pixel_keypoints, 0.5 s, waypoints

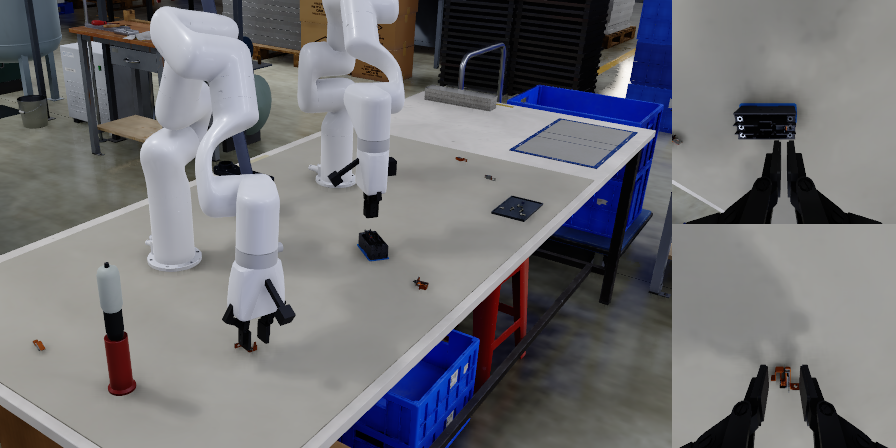R -153 203 1344, -7 92 38, -77 19 -61, 33. L 85 -41 1738, -1 91 41, -29 -40 87, 6. Camera 788, 2 -91 -41

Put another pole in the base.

R420588506430666505406678505 L536403500532469502537477498
